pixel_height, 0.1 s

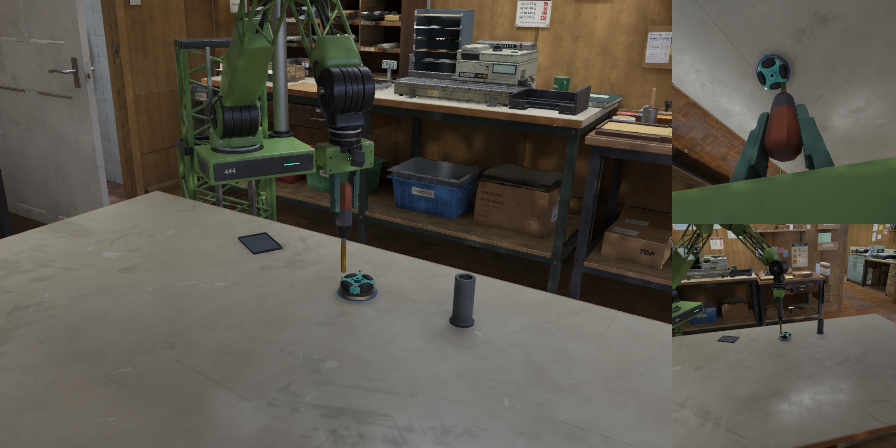R 17 415 1190, -1 100 1, -85 0 -53, 31. Base. Camera 599, 0 35 94, 100 0 0

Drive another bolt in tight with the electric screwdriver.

R343210181500500500469
